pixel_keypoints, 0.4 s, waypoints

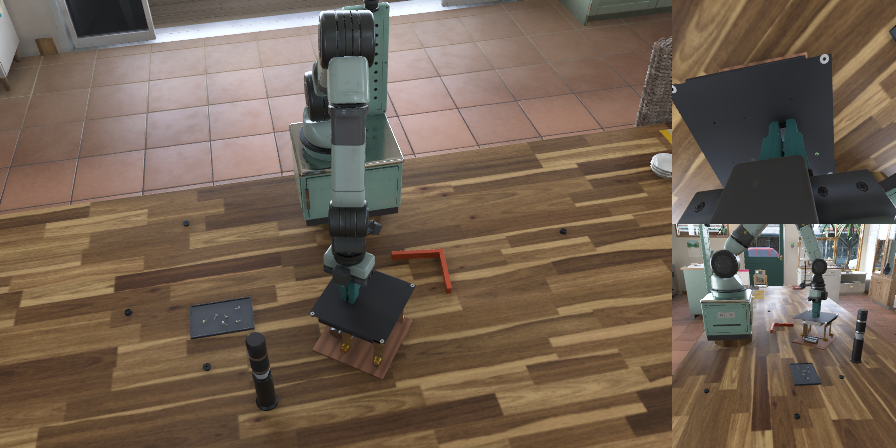R 29 150 1370, 3 72 70, -89 -30 34, 8. Camera 1213, -3 -71 -70

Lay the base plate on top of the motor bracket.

R512552507517611507509607505
